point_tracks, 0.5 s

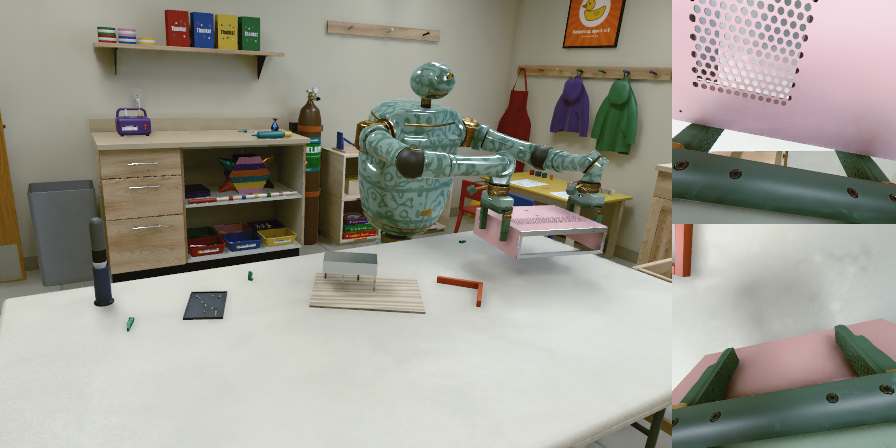R 496 23 1583, -4 95 30, -25 -30 92, 110. L 816 9 1667, -4 95 31, -25 -30 92, 110. Base. Camera 600, 4 -95 -30
0: (496.7, 193.4, 1.547)
1: (503.1, 237.0, 1.523)
2: (480.9, 224.0, 1.643)
10: (586.6, 190.6, 1.631)
11: (566.6, 219.8, 1.727)
12: (593.9, 231.8, 1.608)
base: (0.000, 0.000, 0.000)

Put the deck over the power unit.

0: (500.3, 179.6, 1.515)
1: (507.8, 223.7, 1.490)
2: (483.5, 211.9, 1.609)
10: (584.1, 177.9, 1.600)
11: (563.3, 208.5, 1.695)
12: (591.9, 219.6, 1.576)
